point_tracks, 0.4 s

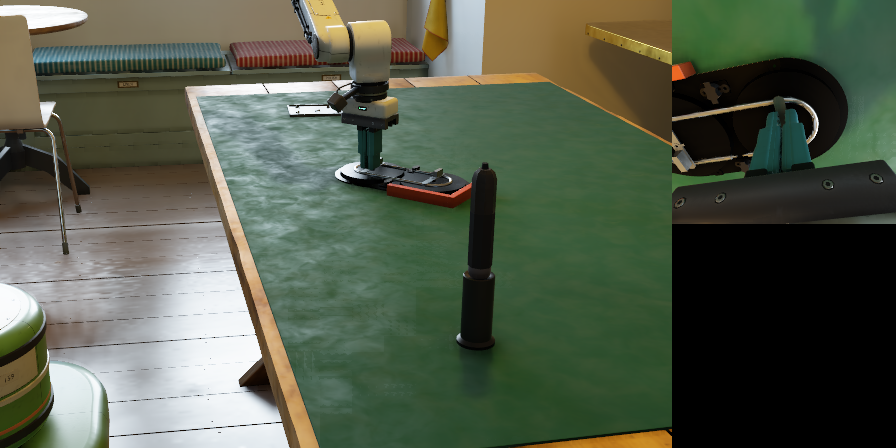R 64 -117 1928, 2 93 37, -84 -18 51, 6. Base. Camera 578, 0 -94 -34
0: (368.7, 97.7, 1.884)
1: (375.2, 161.4, 1.921)
2: (363.2, 159.2, 1.935)
base: (0.000, 0.000, 0.000)

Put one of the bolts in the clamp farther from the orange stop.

0: (369.0, 98.0, 1.884)
1: (378.7, 162.3, 1.918)
2: (359.9, 158.8, 1.939)
